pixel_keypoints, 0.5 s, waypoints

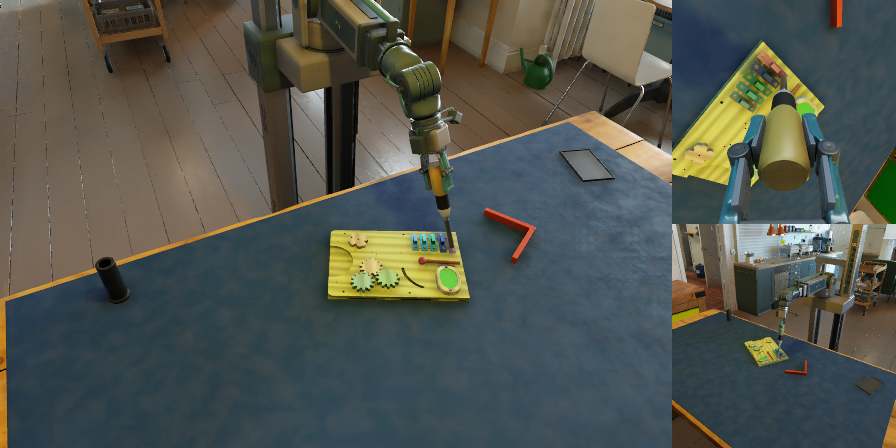R 228 -90 1113, 27 86 44, 67 16 -72, 34. Base. Camera 872, 0 -74 -67

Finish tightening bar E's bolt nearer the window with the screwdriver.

R623375439606441460624453473 B500500500
